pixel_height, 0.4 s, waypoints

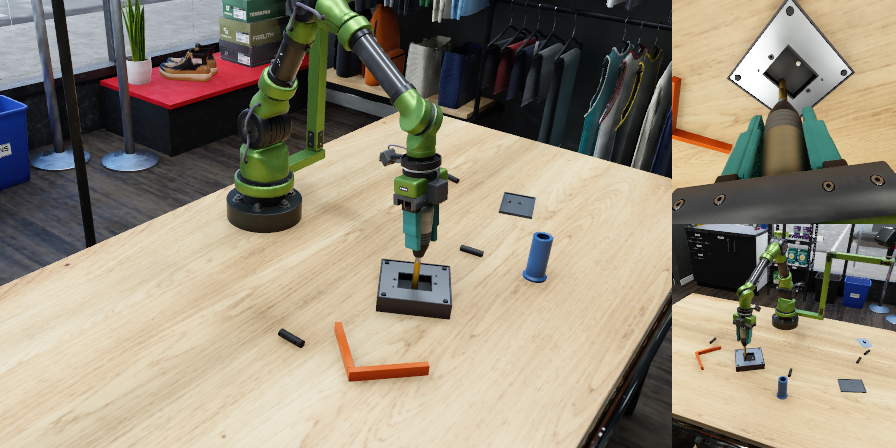R 183 595 1061, 10 99 -9, 69 0 72, 39. Camera 732, 2 48 88, 100 -5 0

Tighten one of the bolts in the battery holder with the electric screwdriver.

R420235140500500500490
